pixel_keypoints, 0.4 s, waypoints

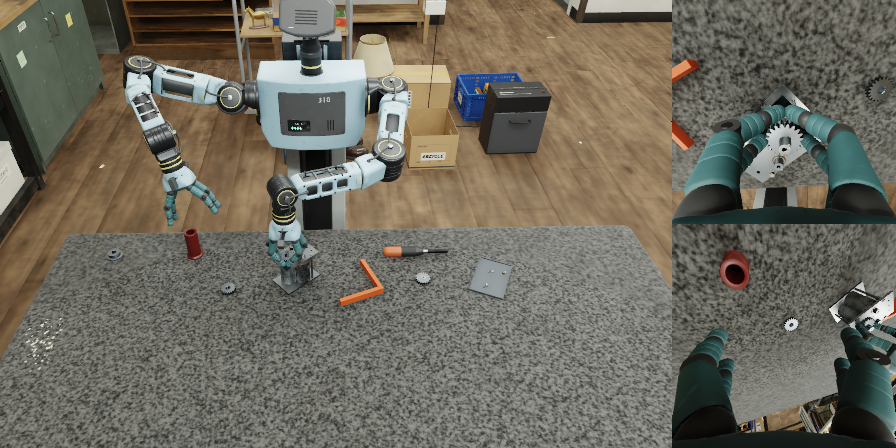R -393 -31 1525, 29 86 42, 96 -25 -14, 112, tips 19 -66 131, 19 66 131, -19 66 131, -19 -66 131. L -134 95 1516, 0 80 60, -100 -3 4, 0, tips 19 8 129, 19 -6 129, -19 -25 131, -19 27 131. Base. Camera 1146, 0 -77 -63

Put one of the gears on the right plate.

R340424500t500500500i500500500m500500500r500500500 L448498500440550501461551500t500520502i500478502m500496500r500501500 B500500500
